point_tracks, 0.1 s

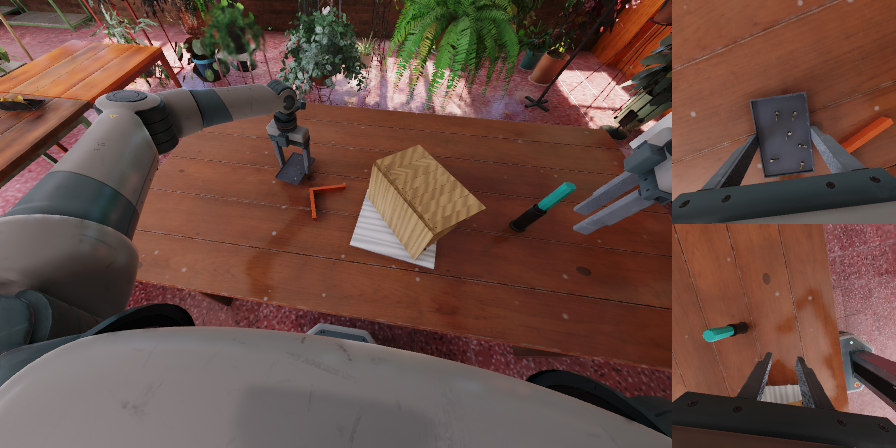R 512 -13 461, 0 53 85, -50 74 -46, 44. L -154 -218 846, 0 53 85, 93 31 -19, 96. Base. Camera 643, 0 -53 -85
0: (654.6, 175.5, 0.359)
1: (583.9, 205.9, 0.475)
2: (584.2, 228.4, 0.446)
10: (288.7, 138.2, 0.744)
11: (308.3, 169.2, 0.835)
12: (280.8, 161.2, 0.857)
base: (0.000, 0.000, 0.000)

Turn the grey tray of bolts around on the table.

0: (654.7, 175.6, 0.359)
1: (584.0, 206.0, 0.475)
2: (584.3, 228.5, 0.446)
10: (286.6, 137.7, 0.740)
11: (306.5, 165.2, 0.842)
12: (278.5, 164.6, 0.843)
